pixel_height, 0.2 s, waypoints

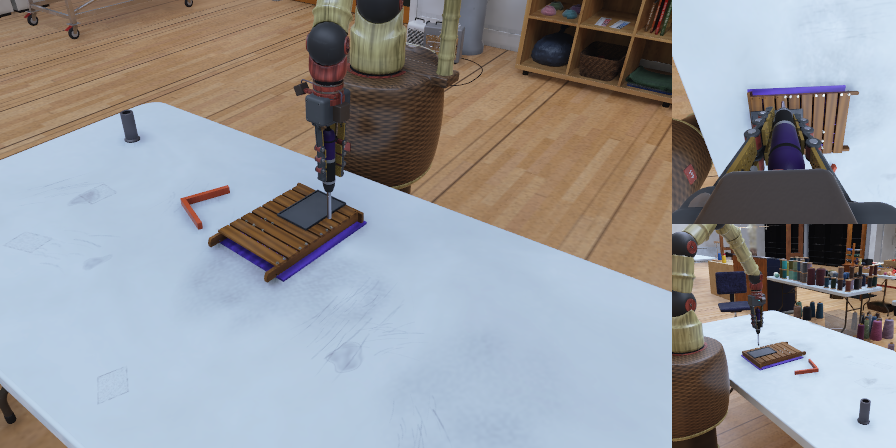R -16 640 1119, 0 100 -3, -65 -2 -76, 29. Base. Camera 828, 0 58 82, 100 0 0

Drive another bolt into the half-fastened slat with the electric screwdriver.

R308169190500500500471 B500500500
